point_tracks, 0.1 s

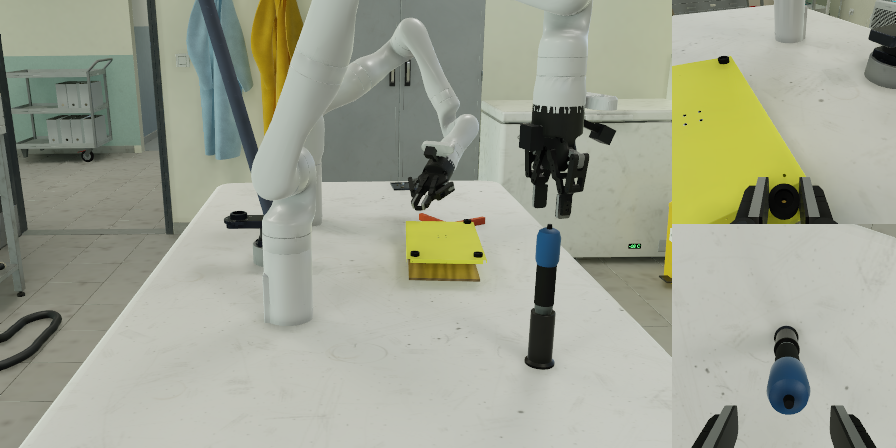R 334 -37 1076, 1 96 28, 27 27 -92, 59. L 222 -60 1796, -44 67 -60, -86 -13 48, 20. Camera 1303, -1 -96 -28
0: (556.4, 121.4, 1.043)
1: (536.8, 193.1, 1.113)
2: (565.1, 205.1, 1.040)
10: (437.1, 170.7, 1.868)
11: (413.7, 198.7, 1.805)
12: (427.9, 200.5, 1.786)

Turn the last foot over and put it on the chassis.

10: (436.7, 171.4, 1.866)
11: (413.9, 199.6, 1.803)
12: (427.0, 201.2, 1.785)
